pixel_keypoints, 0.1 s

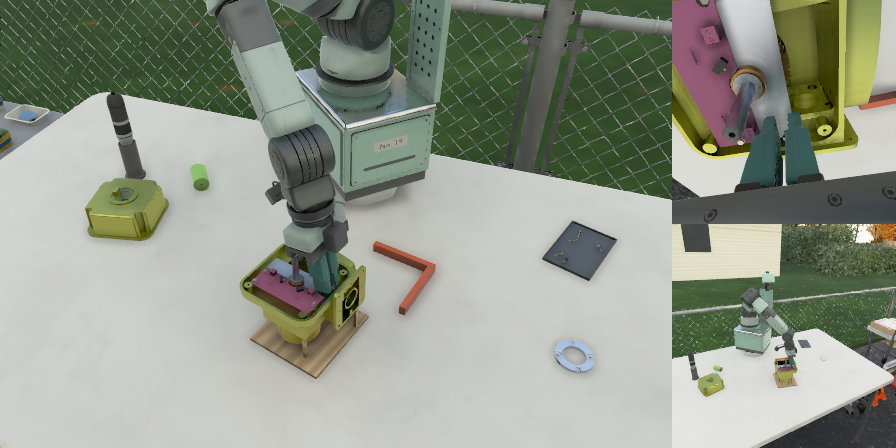R -16 89 928, 14 81 56, 57 -53 63, 10. Camera 810, 0 -76 -65

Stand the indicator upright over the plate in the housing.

R477485498
